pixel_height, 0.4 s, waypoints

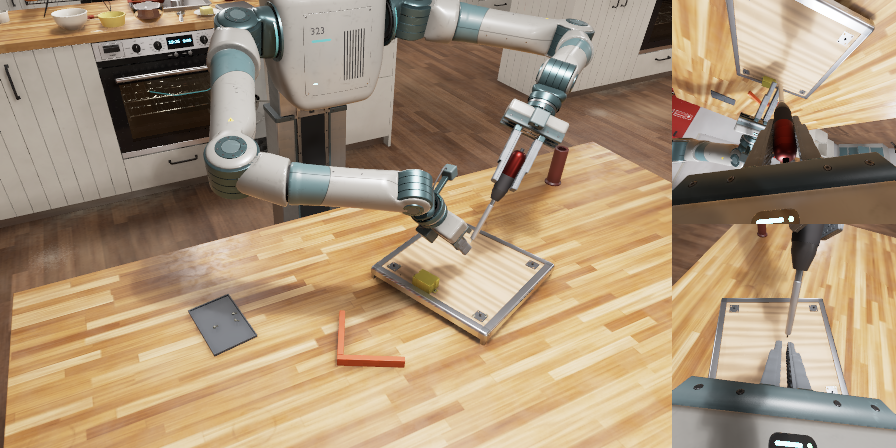R 275 708 899, 52 77 36, 57 0 -82, 9. L 359 570 946, -47 65 -60, 88 31 -35, 32. Camera 820, 0 58 81, 100 0 0

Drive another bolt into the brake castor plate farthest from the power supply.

R413260099518538525501 L494176243530465501490
